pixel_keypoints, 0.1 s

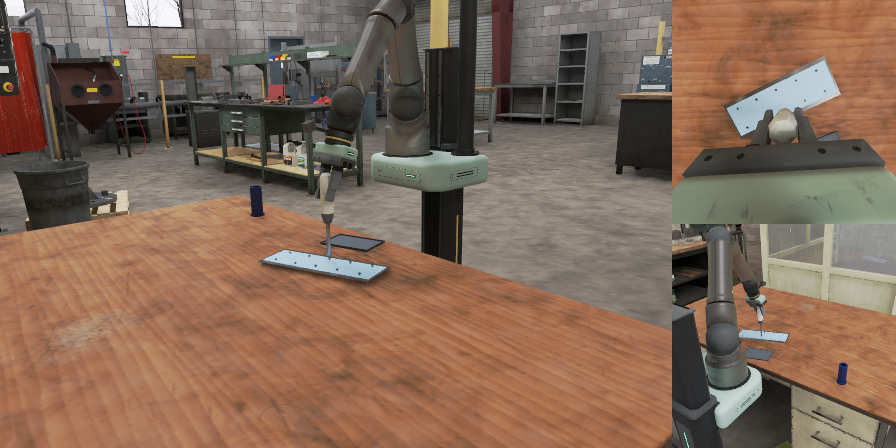R -26 -68 1326, -24 97 6, -60 -19 77, 30. Base. Camera 1209, -3 -97 -26

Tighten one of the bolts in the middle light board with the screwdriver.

R501384500491459509486457492
